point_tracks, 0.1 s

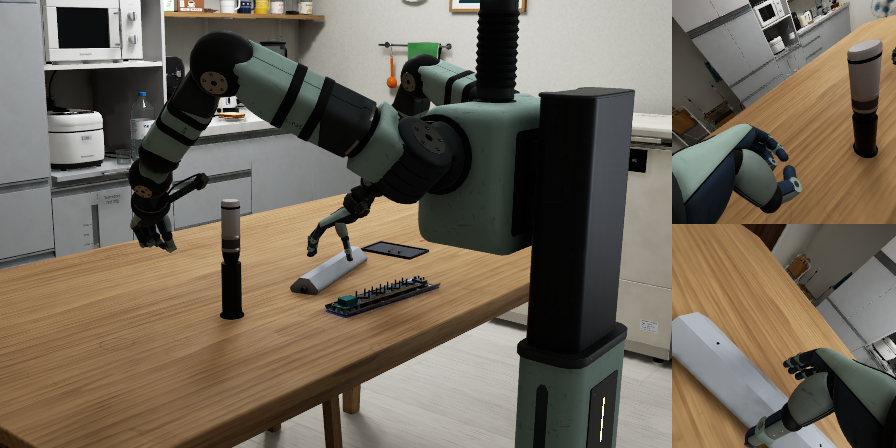R -14 71 1974, -5 99 12, -93 -10 37, 81, tips 12 -9 104, 18 88 104, 4 88 105, -11 88 103. L -306 50 1554, 28 85 44, 64 18 -75, 2, tips 14 -29 90, 15 -50 91, 6 -37 62, -9 -34 55. Base. Camera 1326, 1 -97 -23
0: (331.9, 201.8, 1.959)
1: (349.5, 256.1, 1.955)
2: (309.0, 251.3, 1.992)
3: (0.012, -0.009, 0.104)
4: (0.018, 0.088, 0.104)
5: (0.004, 0.088, 0.105)
6: (-0.011, 0.088, 0.103)
10: (140.6, 192.8, 1.501)
11: (168.8, 251.6, 1.546)
12: (162.7, 249.2, 1.562)
13: (0.014, -0.029, 0.090)
14: (0.015, -0.050, 0.091)
15: (0.006, -0.037, 0.062)
16: (-0.009, -0.034, 0.055)
base: (0.000, 0.000, 0.000)

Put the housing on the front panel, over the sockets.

0: (331.9, 211.7, 1.962)
1: (349.8, 265.8, 1.958)
2: (309.6, 261.1, 1.996)
3: (0.012, -0.008, 0.104)
4: (0.018, 0.087, 0.105)
10: (140.5, 192.8, 1.501)
11: (168.7, 251.7, 1.546)
12: (162.7, 249.2, 1.563)
